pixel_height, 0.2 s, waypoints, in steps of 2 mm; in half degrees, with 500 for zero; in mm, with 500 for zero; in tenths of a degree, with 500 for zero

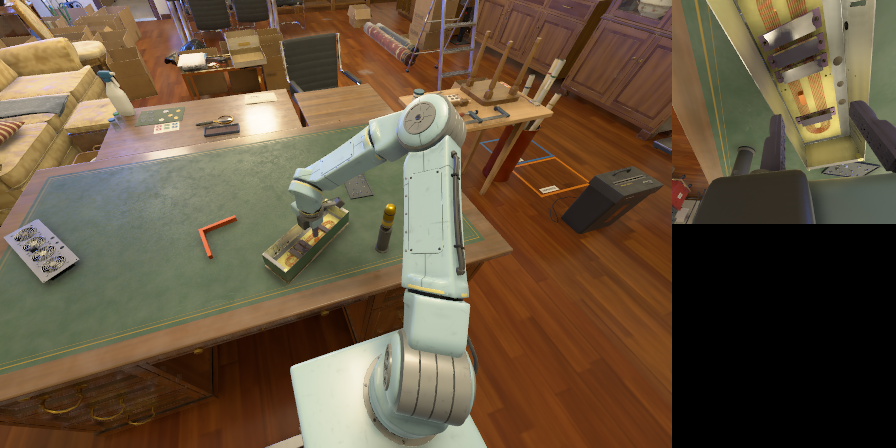R -67 660 525, 2 100 1, -68 1 74, 62. Base. Camera 1521, 0 76 65, 100 0 0

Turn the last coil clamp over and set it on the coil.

R322225435503533495463 B500500500
